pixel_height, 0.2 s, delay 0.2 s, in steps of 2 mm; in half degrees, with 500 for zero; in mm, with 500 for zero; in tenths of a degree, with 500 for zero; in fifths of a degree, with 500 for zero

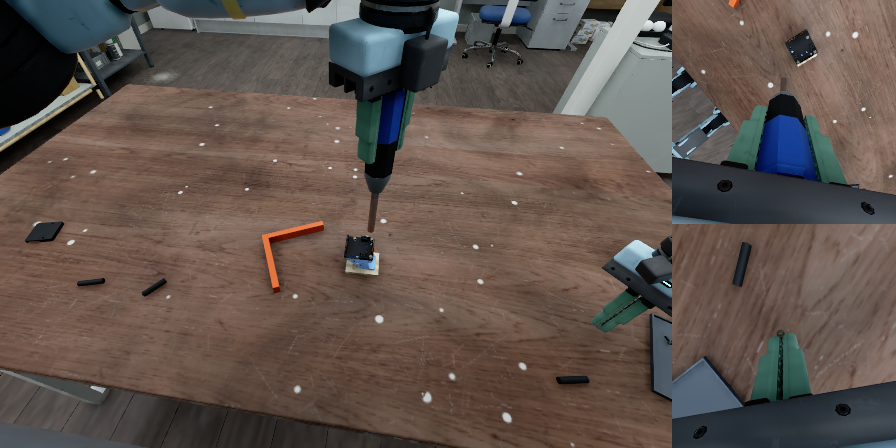R 420 451 202, -25 96 -15, -52 0 85, 2. L 51 193 295, 0 100 0, 79 0 62, 33. Base. Head 8 48. Camera 1265, 0 74 67, 100 0 0

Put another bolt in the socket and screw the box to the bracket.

R536303411486522529498 L380143536500500500467 B500500500
